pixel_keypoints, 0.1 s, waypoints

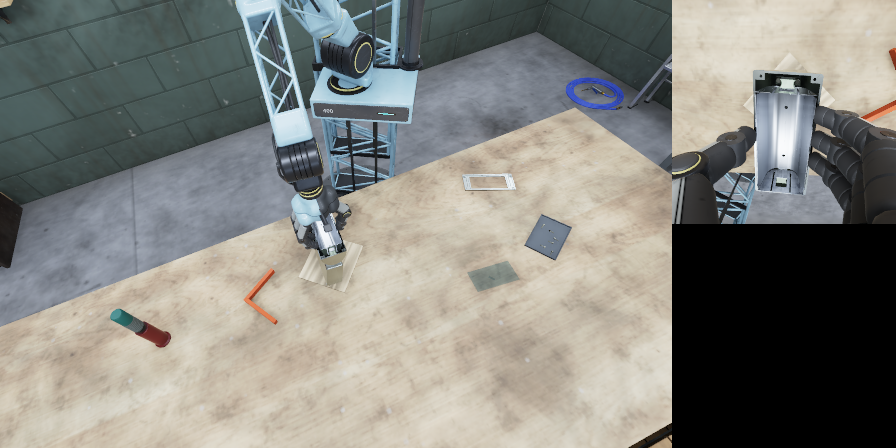R -32 16 911, 15 54 83, -94 35 -6, 60, tips 0 -44 176, 30 39 178, 0 40 178, -30 40 178. Base. Camera 970, -10 -56 -82

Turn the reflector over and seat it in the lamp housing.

R479470500502499500473516500t500495500i500508500m500506500r500507500 B500500500
